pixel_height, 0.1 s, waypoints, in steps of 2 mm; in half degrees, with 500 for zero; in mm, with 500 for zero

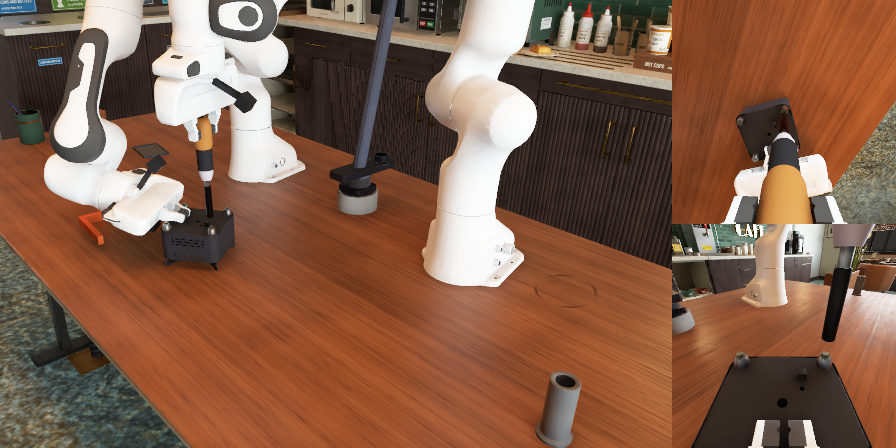R -310 514 1118, 95 25 -17, -17 0 -99, 5. L -237 319 1060, -3 100 2, -42 0 -91, 34. Camera 1368, 1 43 90, 100 -1 0

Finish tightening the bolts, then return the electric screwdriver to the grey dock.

R181216424501500501502 L202134521499500499495
